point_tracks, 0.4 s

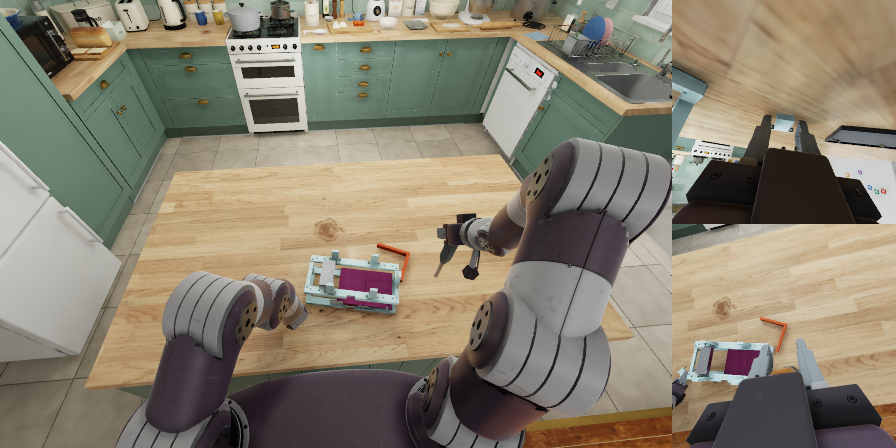R 302 23 768, -5 1 100, 100 -6 5, 35. L -199 267 996, -37 8 92, -82 44 -37, 36. Base. Camera 952, 0 -65 -76
0: (471.5, 232.7, 0.648)
1: (438.0, 232.1, 0.767)
2: (458.3, 230.8, 0.769)
10: (284.9, 306.8, 0.885)
11: (270.3, 304.7, 0.986)
12: (284.6, 296.1, 1.006)
base: (0.000, 0.000, 0.000)

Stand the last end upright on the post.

0: (471.5, 232.4, 0.647)
1: (438.7, 231.9, 0.766)
2: (457.6, 230.8, 0.768)
10: (284.9, 306.9, 0.885)
11: (270.9, 304.6, 0.987)
12: (284.4, 296.4, 1.006)
